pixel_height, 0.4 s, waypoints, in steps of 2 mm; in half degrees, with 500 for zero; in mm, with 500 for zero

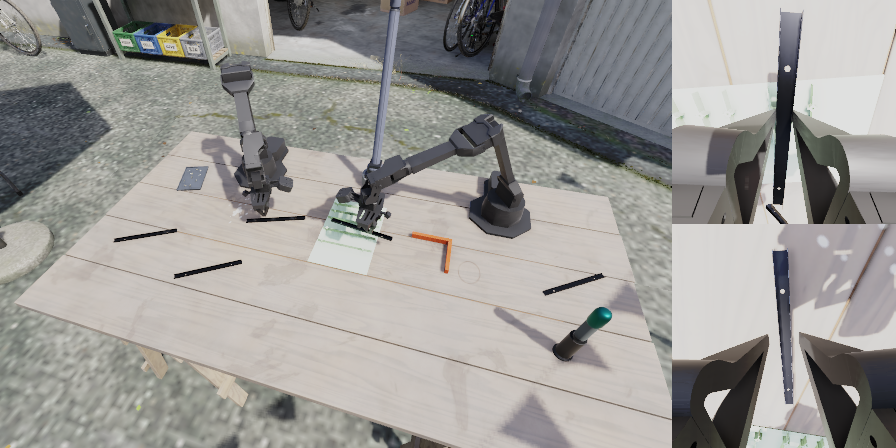R -277 874 882, 0 100 1, -5 -1 100, 27. L 85 853 765, -1 100 0, -42 -1 -91, 14. Camera 1683, -2 73 68, 100 3 0

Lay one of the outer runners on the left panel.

R264210405 L364201415500488499498
